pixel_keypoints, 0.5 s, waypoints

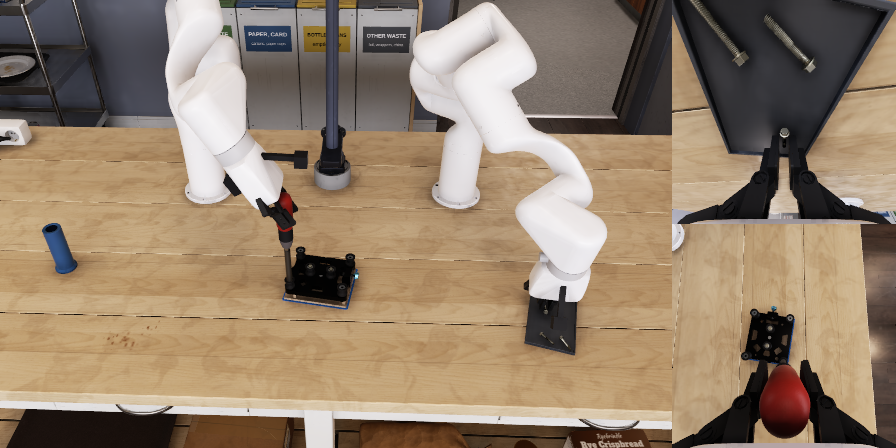R -100 -25 1150, 51 69 51, -4 62 -78, 34. L 442 155 1242, 7 54 84, -98 -11 15, 10. Camera 936, -1 -78 -63

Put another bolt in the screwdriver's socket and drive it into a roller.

R411414505448478493447487517 L723564504702607500717610500
